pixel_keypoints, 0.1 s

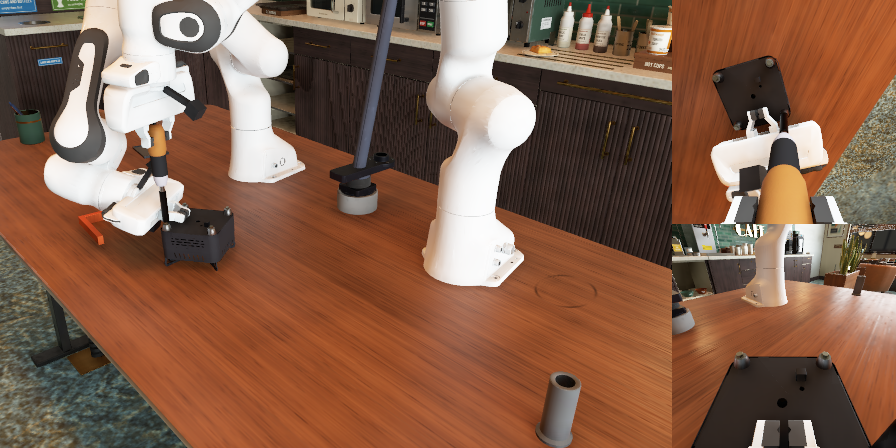R -316 -19 1228, 95 31 -4, -17 42 -89, 5. L -332 -161 1114, -5 90 44, -42 38 -82, 34. Camera 1368, 1 -90 -43

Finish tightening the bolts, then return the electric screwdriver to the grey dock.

R292459502349483505343492500 L315272500312374502329364498
